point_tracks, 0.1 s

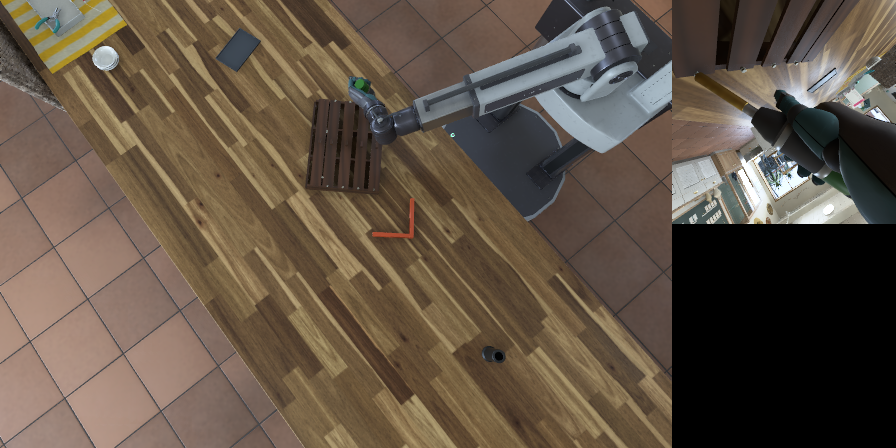R 103 -466 1394, 25 -94 24, -85 -10 52, 0, tips 65 96 78, 21 43 87, 5 34 82, -11 34 77, -28 41 73. Base. Camera 1434, -2 -21 -98
0: (358.3, 108.5, 1.366)
1: (370.3, 74.9, 1.389)
2: (364.7, 75.4, 1.399)
3: (0.065, 0.096, 0.078)
4: (0.021, 0.043, 0.087)
5: (0.005, 0.034, 0.082)
6: (-0.011, 0.034, 0.077)
7: (-0.028, 0.041, 0.073)
base: (0.000, 0.000, 0.000)

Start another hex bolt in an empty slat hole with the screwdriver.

0: (357.5, 108.3, 1.363)
1: (369.5, 74.4, 1.384)
2: (364.0, 74.9, 1.395)
3: (0.065, 0.095, 0.079)
4: (0.021, 0.040, 0.081)
5: (0.005, 0.034, 0.074)
6: (-0.011, 0.034, 0.072)
7: (-0.027, 0.041, 0.072)
